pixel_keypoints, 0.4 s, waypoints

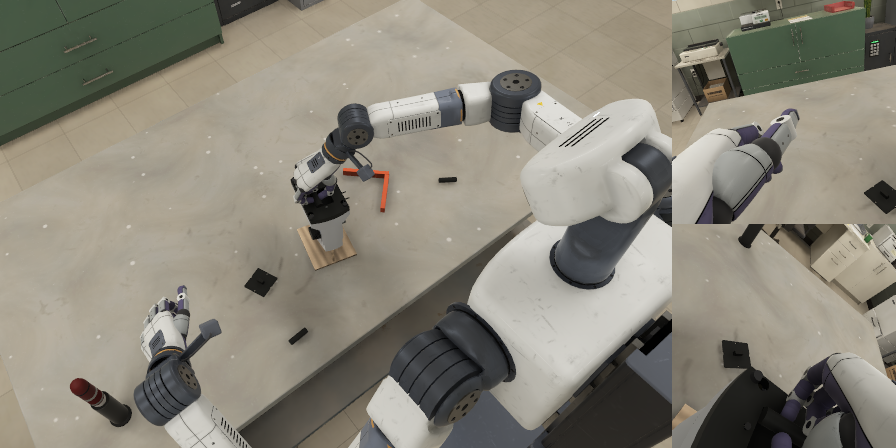R -48 -55 1233, 2 51 86, -93 33 -17, 3, tips 17 33 106, 19 58 107, 6 44 64, -10 42 58, -22 41 52. L -262 192 979, 25 13 96, 74 61 -27, 0, tips 64 -96 80, 23 -81 105, 5 -84 111, -13 -79 106, -32 -69 91. Base. Camera 1165, -6 -58 -81

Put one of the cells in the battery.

R476417500484460501473466500t500497500i500503500m500500500r500499501l500500500 Lt501501500m500500500r499500500l500500500
